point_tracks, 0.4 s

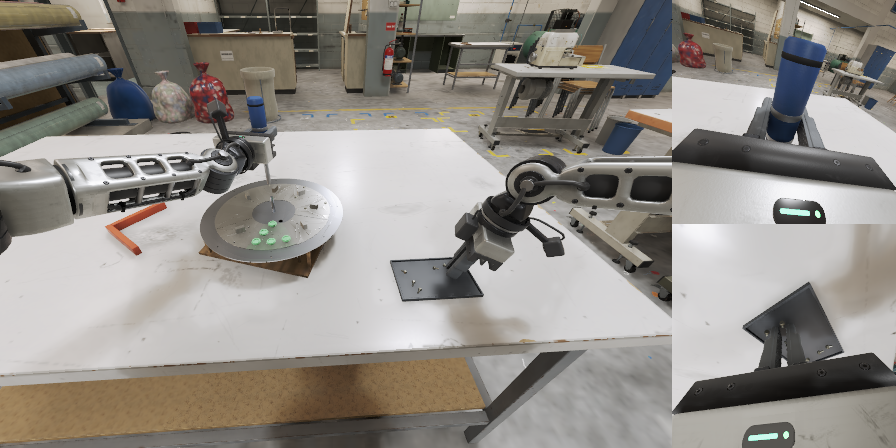R 226 85 508, -26 71 66, -30 59 -75, 9. L -168 -216 621, 19 -60 78, 98 12 -15, 34. Base. Head -4 38. Camera 398, 0 -79 -62
0: (494.1, 223.2, 0.429)
1: (452.9, 262.4, 0.518)
2: (453.4, 273.1, 0.497)
10: (239.1, 150.5, 0.528)
11: (274.1, 131.2, 0.617)
12: (252.5, 129.7, 0.625)
base: (0.000, 0.000, 0.000)
head: (-0.072, 0.665)

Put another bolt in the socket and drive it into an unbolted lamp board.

0: (494.0, 223.7, 0.429)
1: (452.8, 262.7, 0.519)
2: (453.3, 273.6, 0.497)
10: (238.9, 150.9, 0.530)
11: (266.9, 131.0, 0.621)
12: (258.9, 130.4, 0.624)
